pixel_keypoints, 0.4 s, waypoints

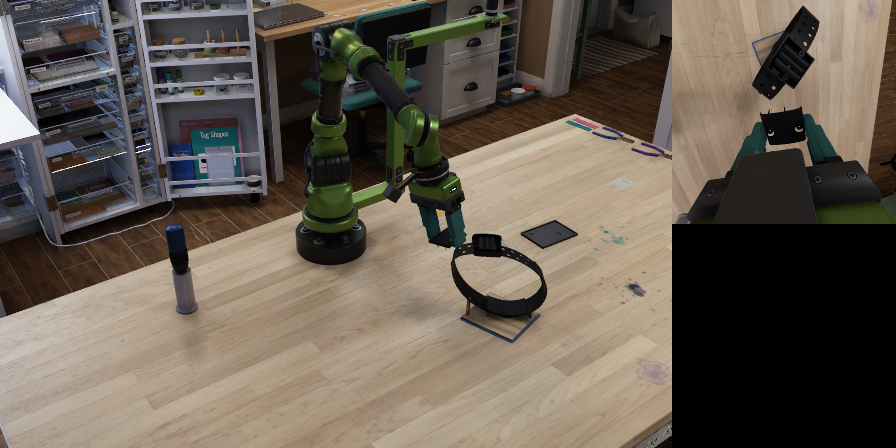R 209 21 1448, 26 86 44, 61 20 -76, 54. Camera 1757, -3 -86 -52

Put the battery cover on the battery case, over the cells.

R641414503622491501657499522
